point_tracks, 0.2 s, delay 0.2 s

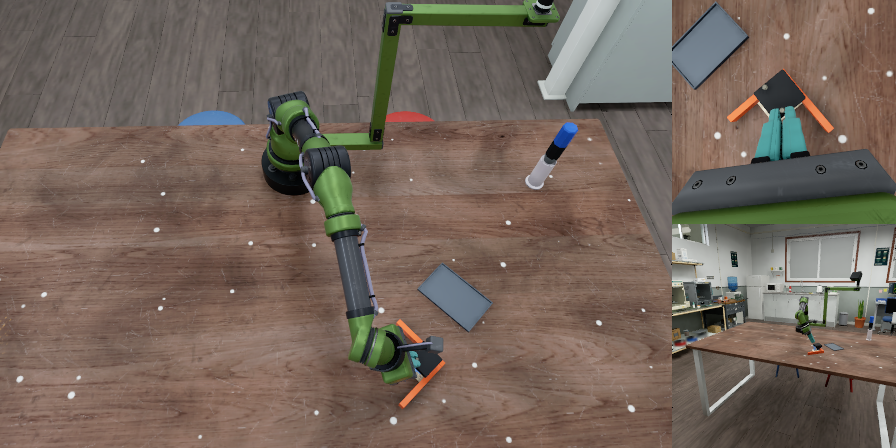R 148 271 918, 45 36 82, 23 84 -49, 6. Camera 1013, 2 -51 -86
0: (387.8, 351.8, 0.820)
1: (407.5, 353.1, 0.925)
2: (411.5, 366.1, 0.912)

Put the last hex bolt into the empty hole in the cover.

0: (387.5, 352.3, 0.823)
1: (407.1, 353.5, 0.928)
2: (411.2, 366.6, 0.915)
